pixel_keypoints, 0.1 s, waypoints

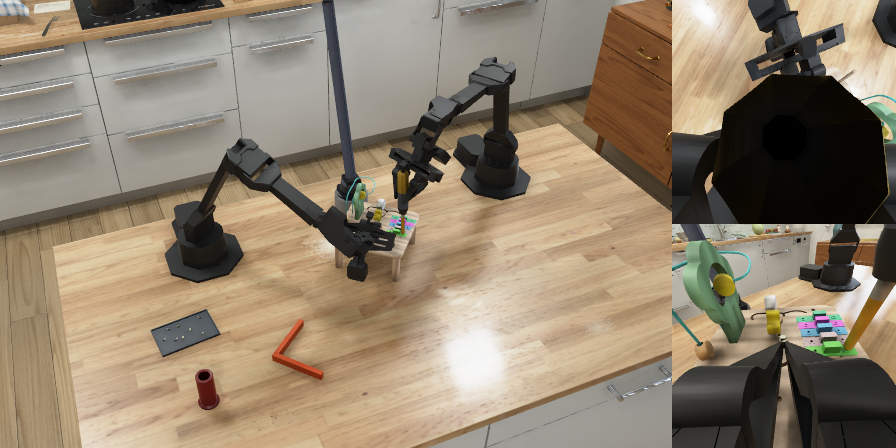R 103 7 1876, 32 -22 92, 94 21 -27, 2. L 168 -68 1802, -33 88 35, -67 -47 57, 28. Camera 1310, -1 -78 -63

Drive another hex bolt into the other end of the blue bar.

R526523505537505504542507505 L582394500559453499571464501
